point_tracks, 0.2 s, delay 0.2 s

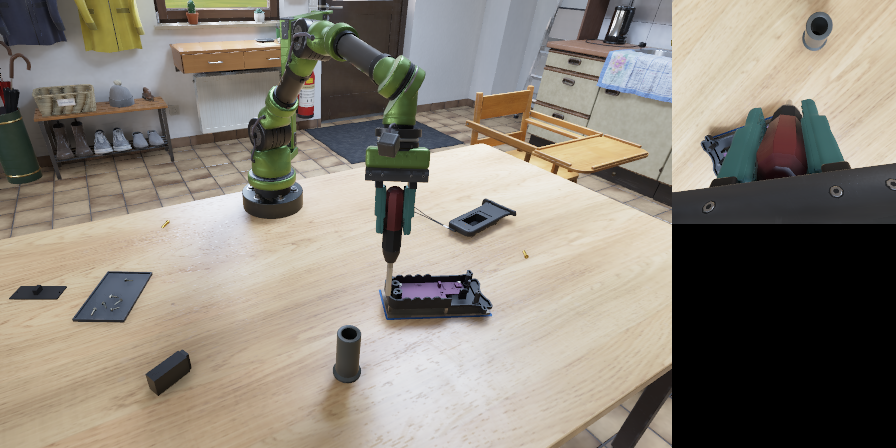R 92 2 678, -2 97 24, -100 -4 9, 32. Camera 584, 3 -86 -52
0: (396.5, 148.2, 0.649)
1: (408.6, 224.8, 0.675)
2: (376.0, 223.4, 0.680)

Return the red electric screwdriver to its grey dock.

0: (360.4, 145.0, 0.598)
1: (360.2, 228.5, 0.620)
2: (347.1, 226.8, 0.625)
